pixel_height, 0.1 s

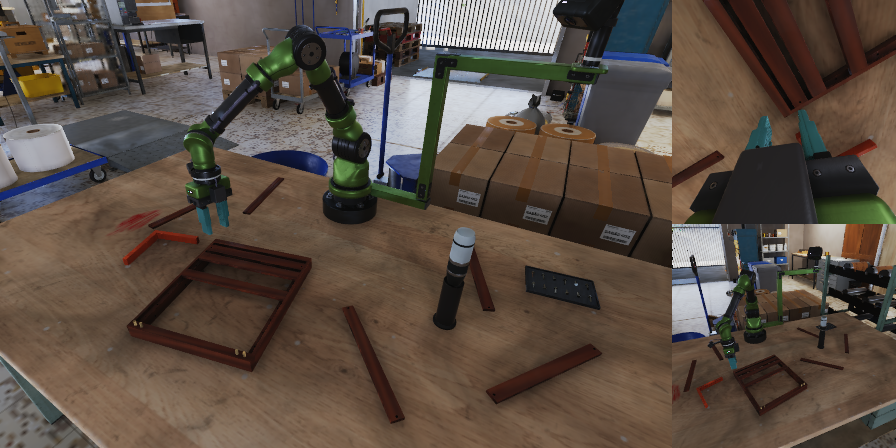R -304 508 775, 1 100 -9, -62 -6 -78, 40. Camera 586, 0 54 84, 100 -1 0

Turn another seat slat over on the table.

R209215078494529498500
